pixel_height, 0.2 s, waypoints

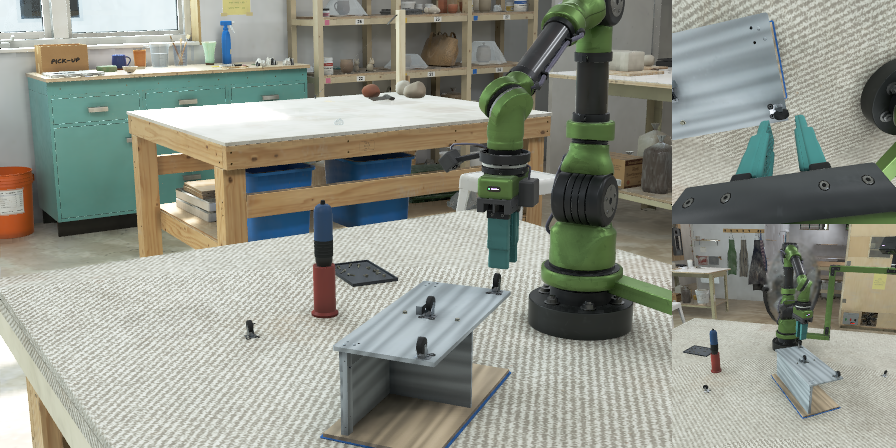R 232 364 1321, 1 100 1, 45 -1 89, 28. Camera 540, 0 23 97, 100 2 0

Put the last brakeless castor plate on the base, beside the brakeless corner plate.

R502252183502499507500
